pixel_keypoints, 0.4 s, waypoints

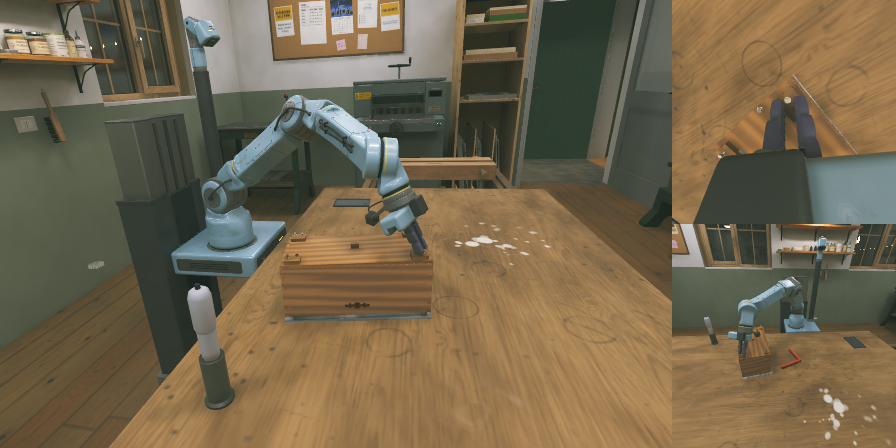R 172 42 768, 44 89 8, -51 33 -79, 11. Base. Camera 479, -5 -93 -35

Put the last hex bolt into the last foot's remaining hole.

R558443501584519498580525504
